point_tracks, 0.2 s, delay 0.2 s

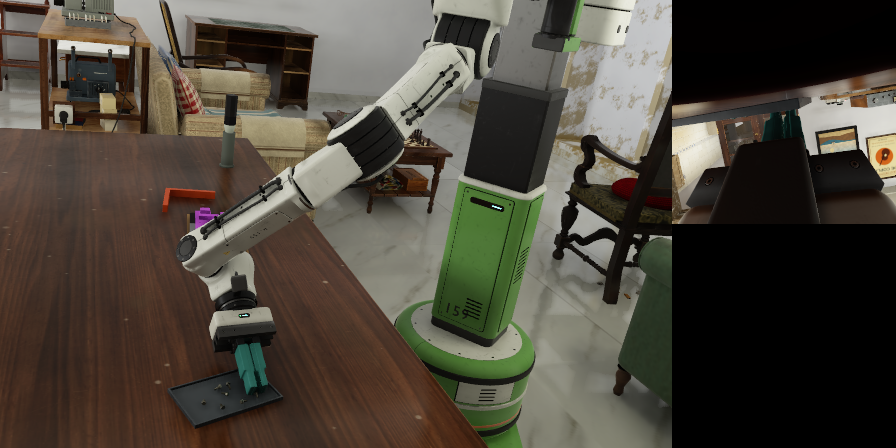R -124 246 1013, 30 77 -57, 90 -3 43, 6. Base. Camera 629, 13 -92 -36
0: (238.4, 316.4, 1.081)
1: (246.8, 383.6, 1.007)
2: (263.0, 381.3, 1.018)
base: (0.000, 0.000, 0.000)

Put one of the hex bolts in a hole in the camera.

0: (238.6, 309.5, 1.079)
1: (249.0, 376.4, 1.007)
2: (261.4, 374.7, 1.016)
